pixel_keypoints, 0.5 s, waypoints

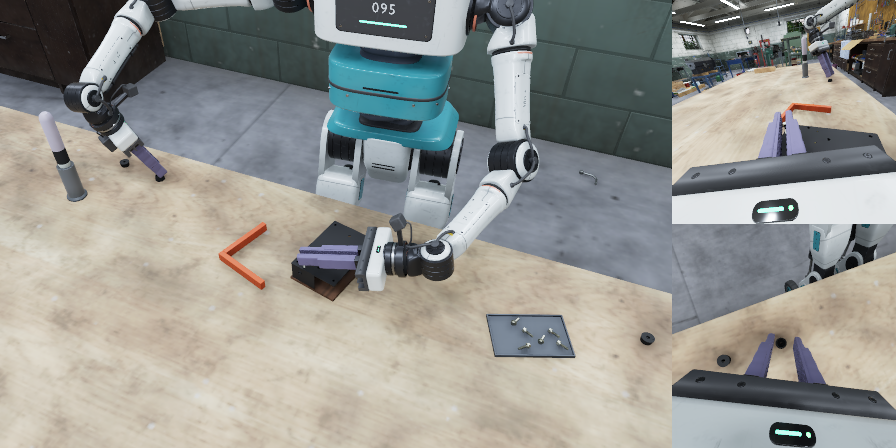R -443 -141 1434, 35 48 80, 59 55 -59, 36. L -61 64 1150, -96 -1 29, 22 -67 71, 8. Base. Camera 918, -1 -73 -68

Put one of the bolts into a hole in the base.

L527551502470543500467555504 B500500500
